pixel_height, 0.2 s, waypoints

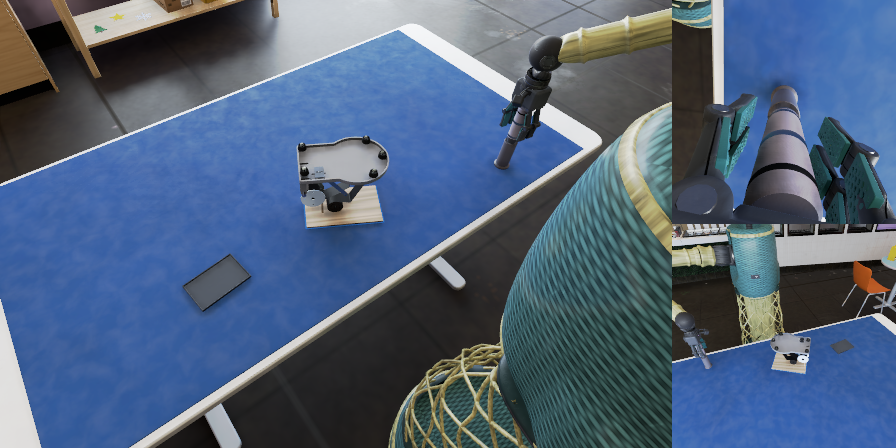R 533 829 1002, 0 100 -1, -44 1 90, 62. Base. Camera 981, 0 79 61, 100 0 0

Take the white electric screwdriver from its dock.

R516126152500500500461 B500500500
